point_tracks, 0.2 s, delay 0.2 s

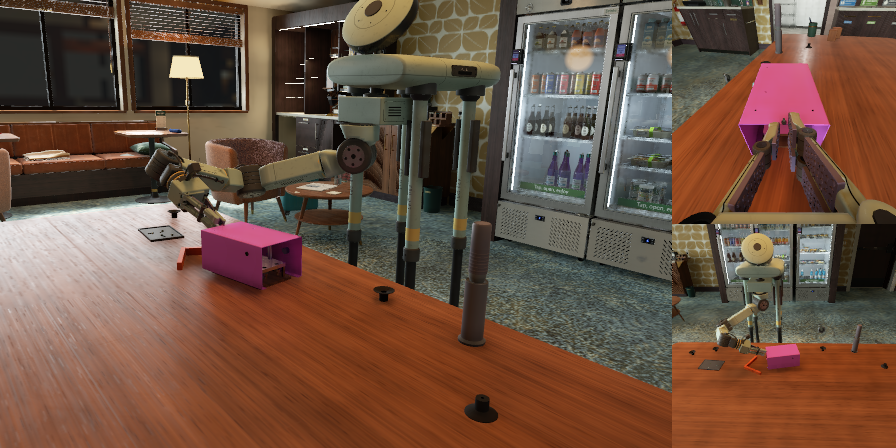R -294 -8 1296, 68 59 -43, -63 17 -75, 10. Base. Camera 419, 2 -97 -24
0: (187.7, 191.8, 1.348)
1: (220.0, 218.6, 1.307)
2: (210.0, 220.7, 1.284)
base: (0.000, 0.000, 0.000)

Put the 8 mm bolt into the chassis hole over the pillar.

0: (189.2, 193.4, 1.345)
1: (221.5, 220.3, 1.304)
2: (211.5, 222.4, 1.281)
